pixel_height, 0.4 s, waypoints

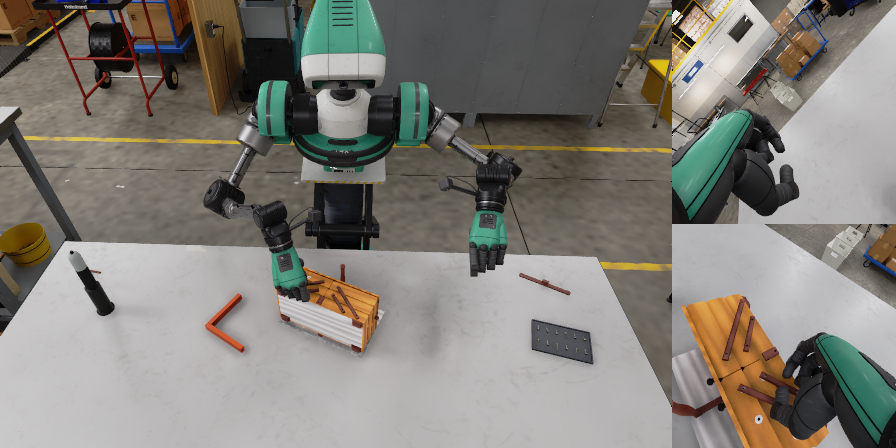R -83 903 710, 25 96 15, 15 12 -98, 3, tips 18 33 106, 19 60 108, 7 44 74, -10 41 64, -22 39 59. L 298 762 644, -1 93 -36, 30 35 89, 8, tips 17 -30 106, 18 -63 108, 6 -44 74, -10 -40 66, -22 -39 60. Base. Camera 1053, -1 69 73, 100 1 0

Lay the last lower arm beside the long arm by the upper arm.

R305288155500500500499t500501500i500499500m500500499r500499502l500500500 L474272291500500500501t500500500i500500500m500500500r500500500l500500500 B500500500
